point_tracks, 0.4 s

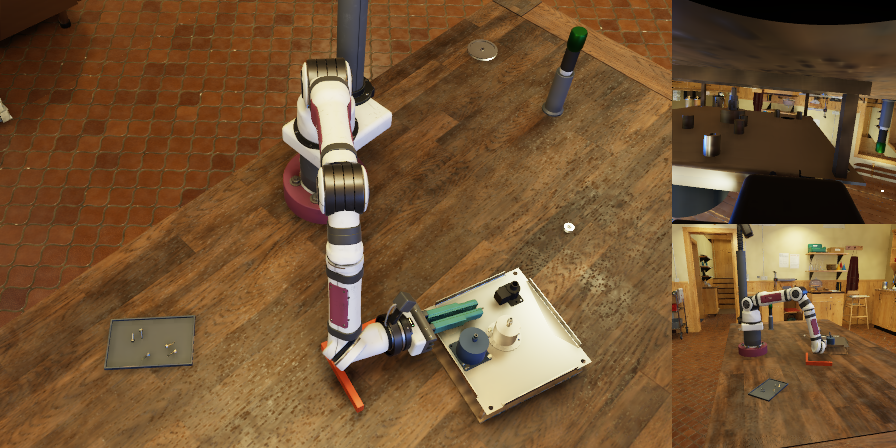R 235 147 1230, 91 -20 37, -39 -74 55, 7. Camera 1880, 2 -61 -79
0: (410.9, 326.9, 1.186)
1: (475.5, 315.1, 1.222)
2: (467.7, 302.6, 1.237)

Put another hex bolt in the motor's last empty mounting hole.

0: (410.9, 326.8, 1.186)
1: (475.0, 314.3, 1.223)
2: (468.2, 303.2, 1.237)
